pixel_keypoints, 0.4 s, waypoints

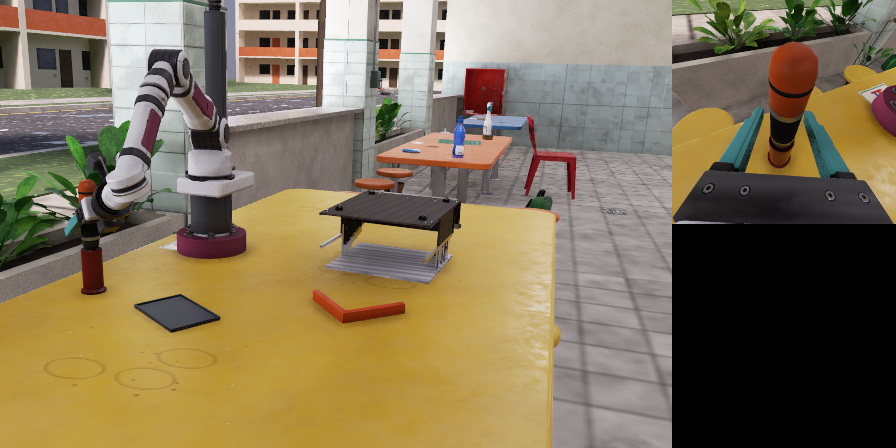R -489 9 1222, -58 32 75, 75 -13 64, 56. Camera 1193, 3 -97 -23

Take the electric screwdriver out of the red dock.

R270475499243507511261503490
